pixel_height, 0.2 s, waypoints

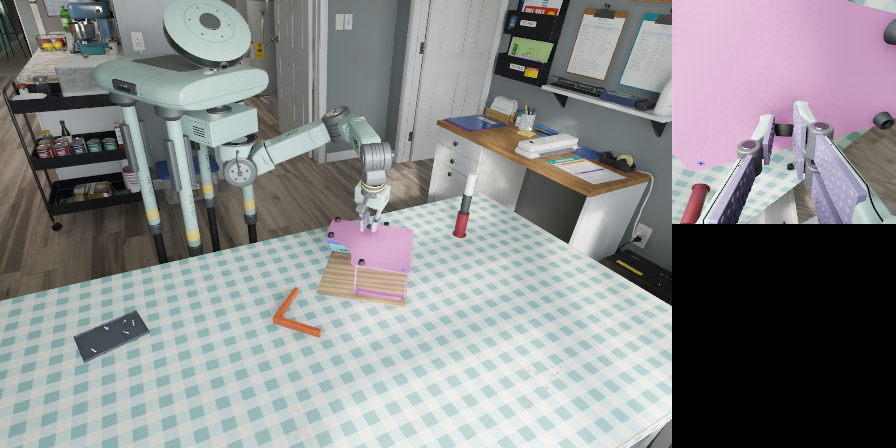R 117 625 1025, 3 97 26, -89 -9 45, 17. Base. Camera 777, 2 52 85, 100 -3 0

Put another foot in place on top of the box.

R368225148508501495492 B500500500
